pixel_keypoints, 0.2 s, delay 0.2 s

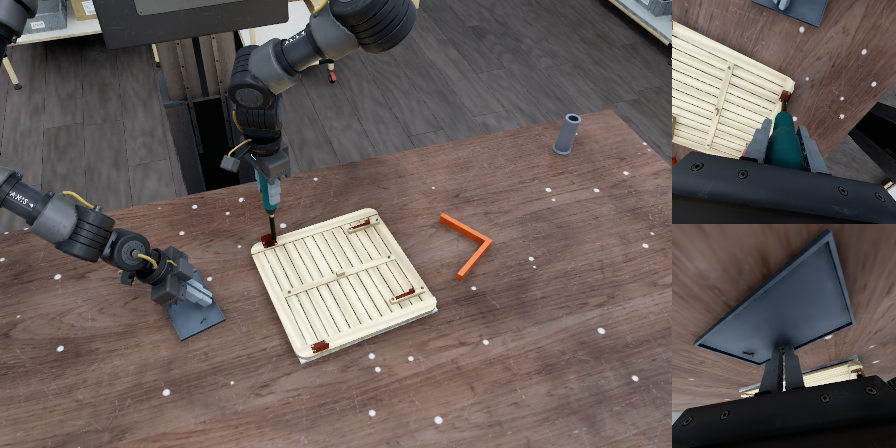R -270 152 1193, 55 51 66, -12 -74 67, 5. L -137 -65 1183, -1 67 74, -58 -61 54, 34. Base. Camera 1007, 1 -67 -74

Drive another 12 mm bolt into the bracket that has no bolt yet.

R345559492365620500366601503 L428385501430447493435456509 B500500500
